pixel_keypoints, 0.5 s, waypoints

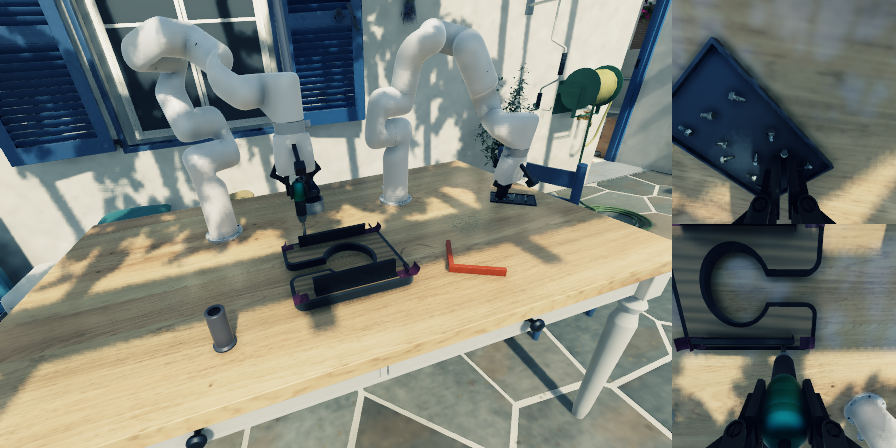R -103 -97 818, 7 88 46, -96 19 -21, 36. L 616 -118 1117, 3 82 57, -91 26 -33, 7. Camera 487, -8 -89 -46

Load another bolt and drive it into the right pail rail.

R454383509464448502457450511 L674406500662452502665451499
